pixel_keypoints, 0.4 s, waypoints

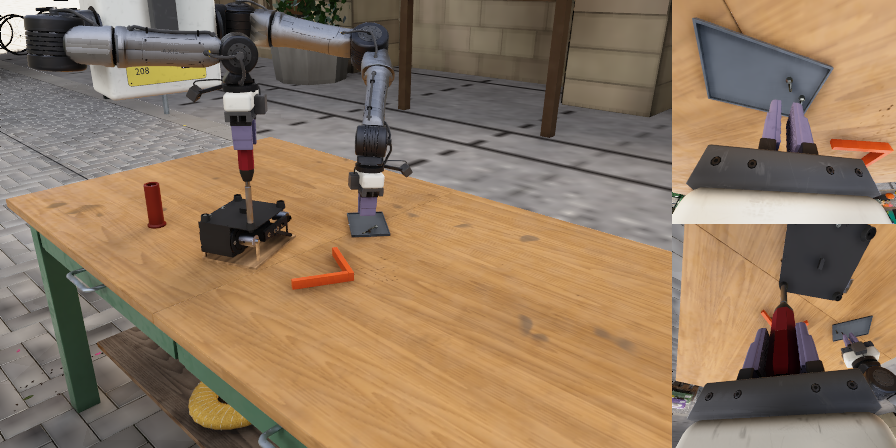R -184 -168 1216, 2 92 40, 5 -40 92, 30. L 76 -36 1487, -4 92 38, 19 38 -90, 11. Base. Camera 1363, -2 -92 -39

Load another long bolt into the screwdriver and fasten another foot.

R403266491407359503409355480 L533407499 B500500500
